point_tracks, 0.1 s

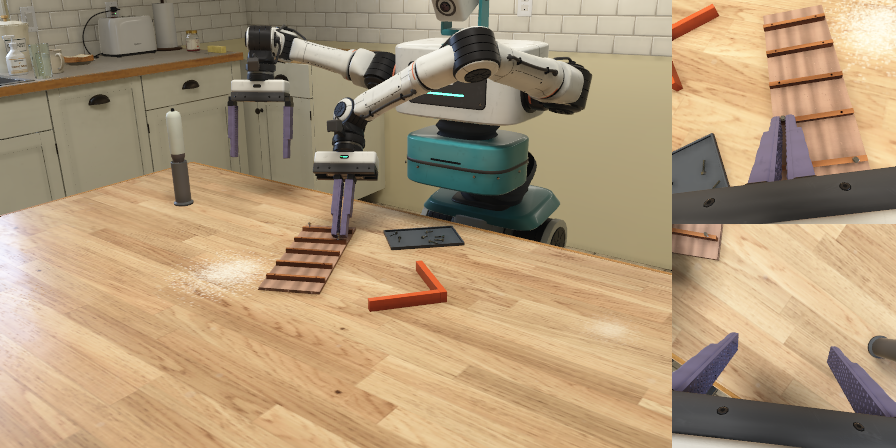R -177 -167 1557, -2 99 13, -97 -5 22, 117. L 8 14 1338, -10 95 -29, -97 -3 23, 6. Base. Camera 1275, -3 -94 -35
0: (259.6, 99.7, 1.541)
1: (287.3, 152.5, 1.542)
2: (231.7, 151.0, 1.572)
10: (344.4, 174.6, 1.373)
11: (332.5, 229.9, 1.341)
12: (345.2, 230.3, 1.335)
base: (0.000, 0.000, 0.000)

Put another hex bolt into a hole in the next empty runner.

0: (259.6, 99.8, 1.541)
1: (287.4, 152.5, 1.541)
2: (231.7, 151.0, 1.572)
10: (344.4, 176.4, 1.374)
11: (332.8, 231.7, 1.342)
12: (345.0, 232.0, 1.337)
